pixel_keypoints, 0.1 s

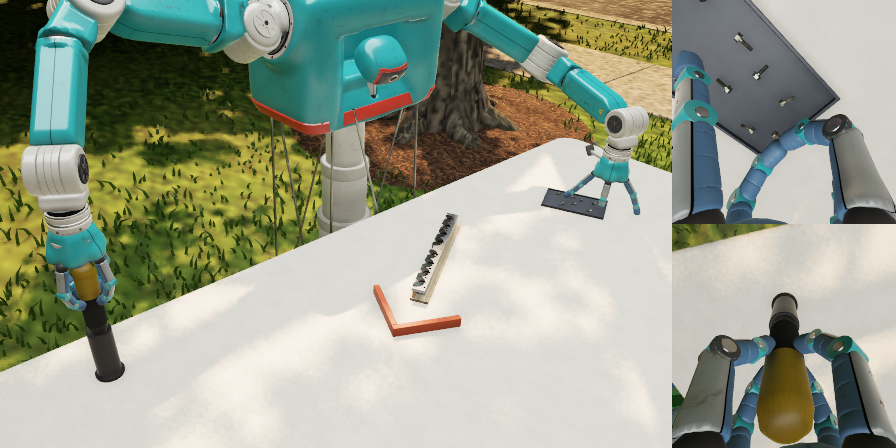R -381 109 895, -2 85 53, 95 17 -25, 26, tips 0 -19 123, 20 0 123, 0 21 123, -20 0 123. L 657 -50 1434, -2 85 53, 47 -46 75, 0, tips 0 5 111, 83 0 119, 0 -6 110, -79 0 120. Base. Camera 734, 0 -85 -53

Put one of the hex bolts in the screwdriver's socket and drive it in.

R237506500246601498263607502t499524485i468501479m497465476r534501476 L776403500t500496497i503500498m500505497r501500501 B500500500
